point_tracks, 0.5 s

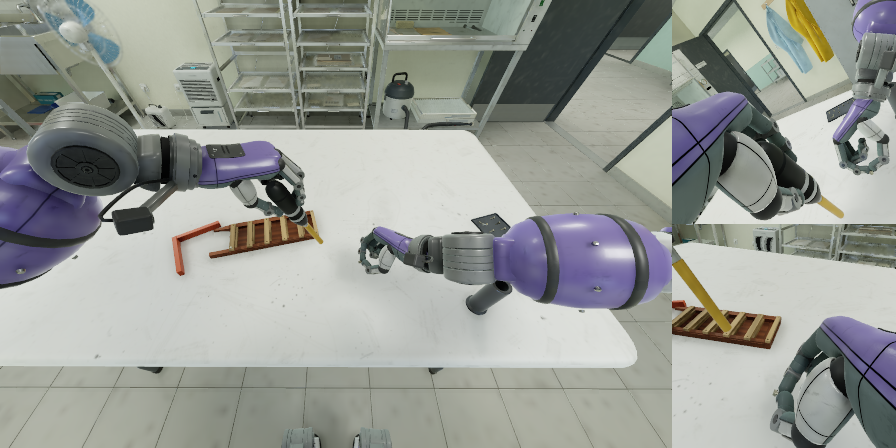R 58 86 500, -54 62 57, -19 -75 63, 0, tips 18 38 106, 19 51 108, 6 44 69, -10 41 62. L -79 -36 369, 34 45 83, -81 59 1, 22, tips 15 -25 124, 23 -62 125, 6 -61 126, -10 -43 56. Base. Head 0 50. Camera 1307, 0 -64 -77
0: (398.5, 229.5, 0.431)
1: (362.0, 265.6, 0.494)
2: (359.6, 257.9, 0.507)
3: (0.018, 0.038, 0.106)
4: (0.019, 0.051, 0.108)
5: (0.006, 0.044, 0.069)
6: (-0.010, 0.041, 0.062)
10: (235.9, 148.7, 0.270)
11: (277.0, 208.9, 0.369)
12: (297.5, 193.8, 0.369)
13: (0.015, -0.025, 0.124)
14: (0.023, -0.062, 0.125)
15: (0.006, -0.061, 0.126)
16: (-0.010, -0.043, 0.056)
base: (0.000, 0.000, 0.000)
head: (0.000, 0.873)

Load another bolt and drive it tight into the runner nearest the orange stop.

0: (390.9, 223.8, 0.474)
1: (347.7, 255.3, 0.510)
2: (345.5, 248.2, 0.523)
3: (0.018, 0.040, 0.105)
4: (0.020, 0.049, 0.107)
5: (0.006, 0.044, 0.070)
10: (235.6, 148.4, 0.269)
11: (280.6, 206.0, 0.369)
12: (293.7, 196.3, 0.368)
13: (0.017, -0.047, 0.118)
14: (0.022, -0.052, 0.121)
15: (0.005, -0.049, 0.121)
